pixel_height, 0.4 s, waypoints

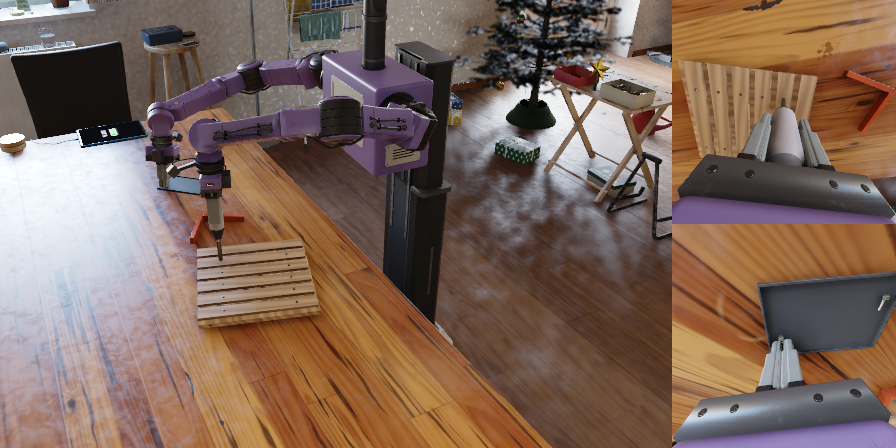R -550 967 1852, -4 98 -21, 99 0 -17, 3. L -303 821 1402, -1 100 0, -11 0 99, 37. Base. Camera 987, 0 52 86, 100 0 0

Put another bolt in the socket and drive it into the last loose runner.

R164181021500500500503 L214215161501500500490 B500500500
